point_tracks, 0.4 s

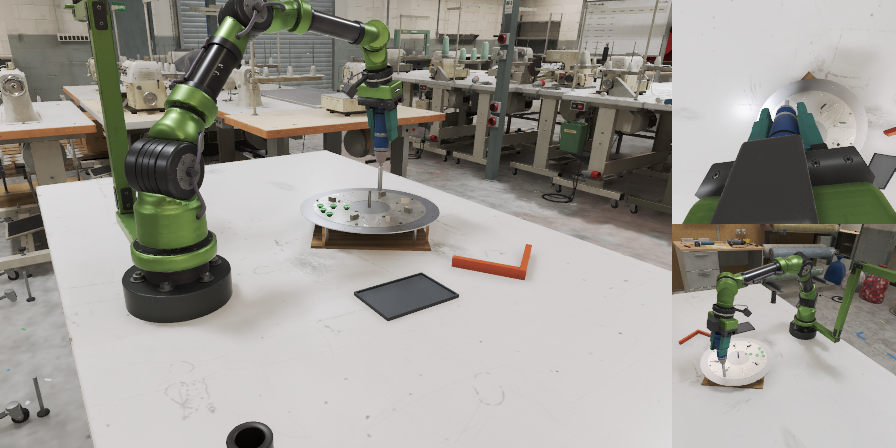R 114 -215 1158, 16 84 53, 77 23 -59, 37. Camera 401, 1 -94 -35
0: (377.5, 82.2, 1.095)
1: (373.3, 130.8, 1.175)
2: (393.2, 133.7, 1.141)

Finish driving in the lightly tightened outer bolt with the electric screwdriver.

0: (377.5, 85.4, 1.098)
1: (379.4, 134.6, 1.167)
2: (386.6, 135.7, 1.154)
